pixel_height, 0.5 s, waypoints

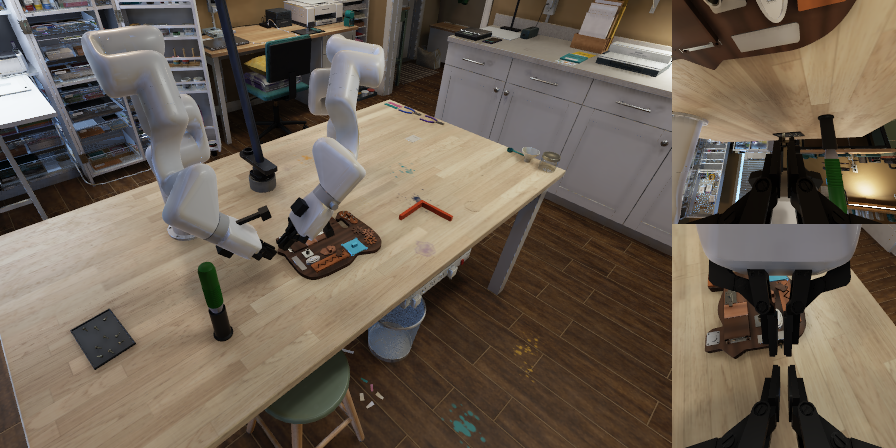R -170 708 752, 64 72 28, 40 -1 -91, 8. L -116 696 780, -65 70 -29, 41 1 -91, 6. Camera 826, 2 63 78, 100 -2 0

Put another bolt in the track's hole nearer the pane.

R192286095473540548501 L343232103510485479494
